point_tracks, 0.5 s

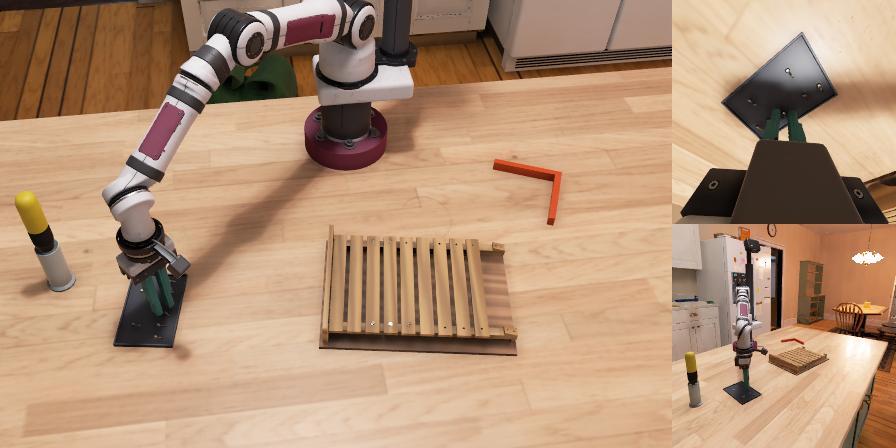R -287 132 1193, 2 69 72, 69 -53 49, 11. Camera 995, 0 -68 -74
0: (145.9, 254.7, 1.106)
1: (153.5, 308.3, 1.185)
2: (168.8, 297.3, 1.200)

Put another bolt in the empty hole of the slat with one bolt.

0: (125.3, 233.6, 1.123)
1: (146.8, 297.7, 1.179)
2: (162.3, 286.7, 1.195)
